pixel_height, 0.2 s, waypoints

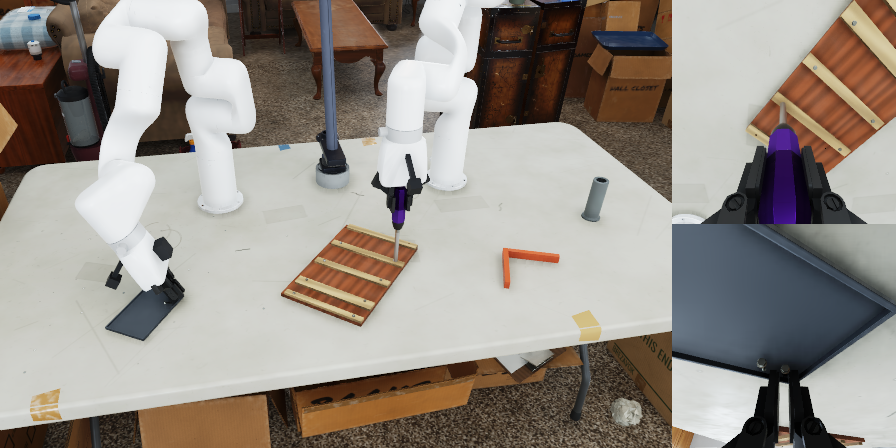R -358 829 965, 42 91 5, -12 0 99, 7. L 140 673 1084, 0 100 -4, -98 0 -19, 27. Camera 861, 0 56 83, 100 0 0

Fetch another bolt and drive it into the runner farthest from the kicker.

R172289029500500500495 L399200183499500500474
